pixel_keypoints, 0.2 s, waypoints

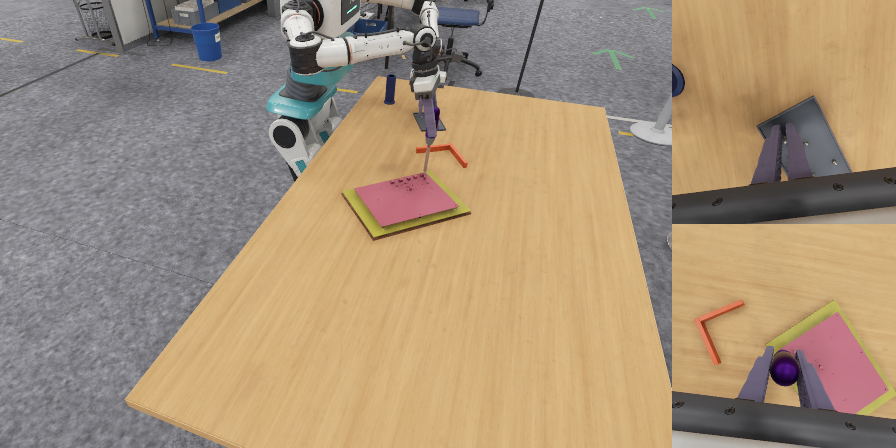R 285 -277 1261, 24 79 56, -34 61 -72, 32. L 345 -439 1714, 0 77 64, 96 18 -21, 8. Base. Camera 783, 0 -76 -64

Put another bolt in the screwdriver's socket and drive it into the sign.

R591298501596356492595361510 L589290500587335501583334499 B500500500
